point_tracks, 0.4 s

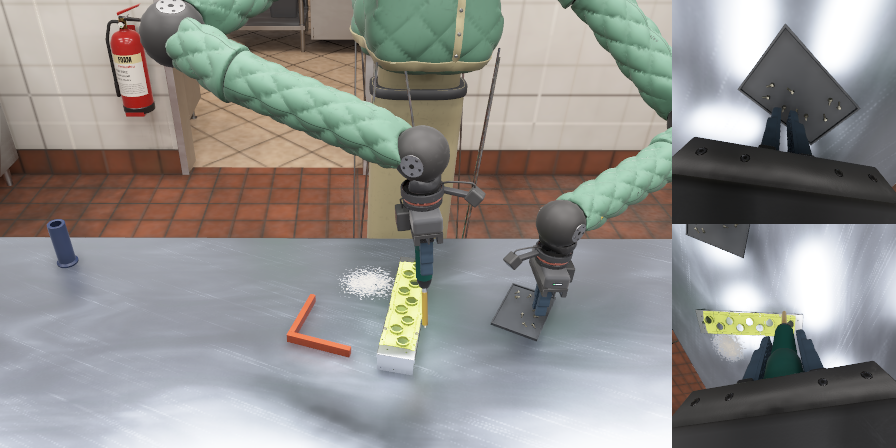R 154 64 1054, 11 83 55, 4 55 -83, 34. L 421 171 1251, 0 83 56, 3 -56 83, 10. Base. Camera 877, 0 -83 -56
0: (421.7, 201.2, 0.988)
1: (421.2, 250.3, 1.077)
2: (426.2, 269.1, 1.032)
10: (550.3, 259.6, 1.184)
11: (537.0, 301.1, 1.263)
12: (540.6, 310.9, 1.238)
base: (0.000, 0.000, 0.000)

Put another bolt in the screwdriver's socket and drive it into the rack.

0: (428.9, 213.5, 0.984)
1: (422.9, 267.8, 1.060)
2: (424.1, 275.0, 1.043)
10: (550.4, 260.0, 1.184)
11: (537.3, 301.4, 1.264)
12: (540.8, 311.3, 1.239)
